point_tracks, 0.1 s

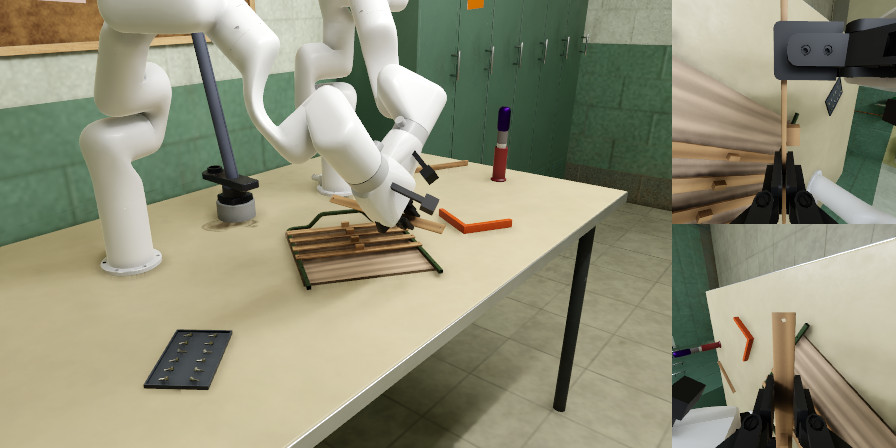R 131 -16 1040, 50 46 73, -47 86 -22, 18. L 78 -48 1122, -47 86 -22, -50 -46 -74, 3. Camera 512, -2 -93 -37
0: (375.8, 181.8, 0.952)
1: (408.6, 205.9, 1.044)
2: (399.9, 222.9, 1.036)
10: (399.1, 150.6, 1.148)
11: (370.5, 196.5, 1.113)
12: (375.6, 202.1, 1.130)

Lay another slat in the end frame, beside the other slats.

0: (375.7, 181.7, 0.952)
1: (406.6, 209.8, 1.042)
2: (402.0, 218.8, 1.038)
10: (399.0, 150.6, 1.148)
11: (368.3, 194.0, 1.106)
12: (377.7, 204.4, 1.138)
